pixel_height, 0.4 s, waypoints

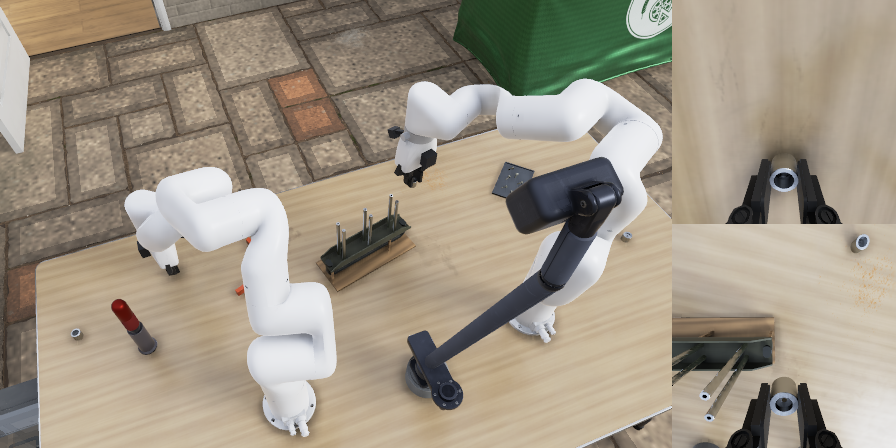R 181 1031 943, 0 100 0, 84 0 54, 23. L -486 1218 796, 0 100 0, 35 0 -94, 23. Camera 1256, -2 80 61, 100 2 0

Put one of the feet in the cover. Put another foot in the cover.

R402174284500500500477 L170263038500500500477
